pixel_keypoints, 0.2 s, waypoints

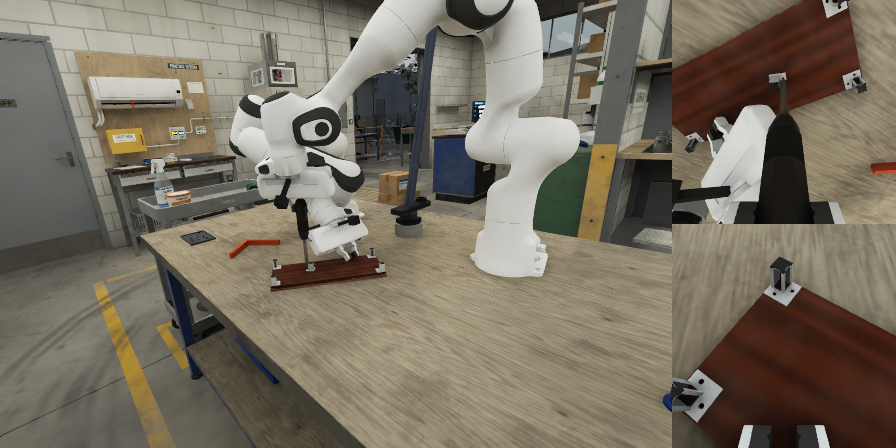R 45 92 950, 51 81 -29, -74 25 -62, 14. L -95 -44 853, 14 85 51, -96 -2 29, 28. Camera 1168, -7 -95 -30

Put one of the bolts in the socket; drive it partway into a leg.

R494498501517544498511548504 L454407497461471493467471503
